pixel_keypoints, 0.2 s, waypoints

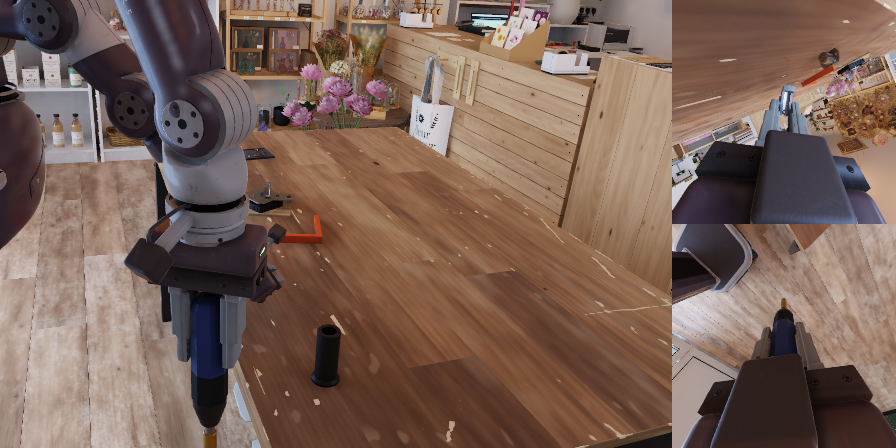R -119 115 597, -7 91 41, 99 13 -11, 33. L -122 101 1209, 26 15 95, -59 -76 28, 16. Base. Camera 1426, 7 -91 -40

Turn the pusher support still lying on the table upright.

R371506500352672499393683501 L421568497431575496441581502 B499500500
